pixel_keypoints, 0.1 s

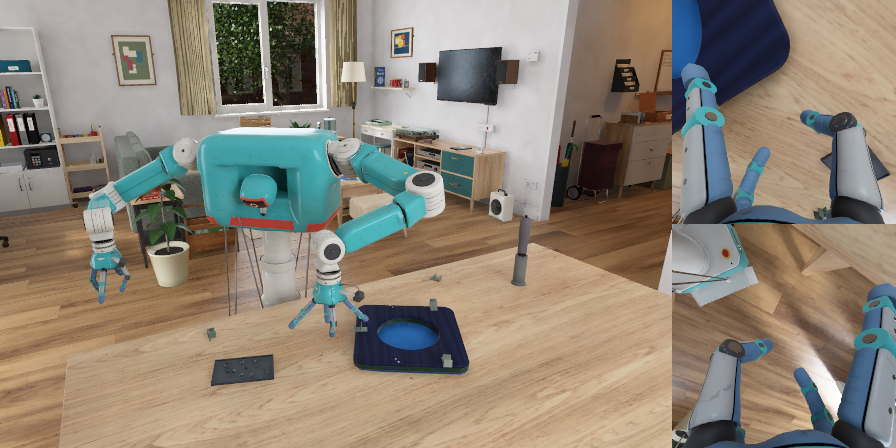R -661 192 1360, 2 95 32, -99 7 -15, 37, tips 0 -25 123, 96 0 109, 0 26 123, -94 0 111. L -15 256 1161, 2 95 32, 18 31 -93, 51, tips 0 33 123, 92 0 112, 0 -32 123, -96 0 108. Base. Camera 703, -2 -95 -32

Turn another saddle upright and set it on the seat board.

R270539500289594501265596500t500500500i500500500m500500500r497500497 L474582510477659507473635512t500500500i504500496m500500500r500500500 B500500500
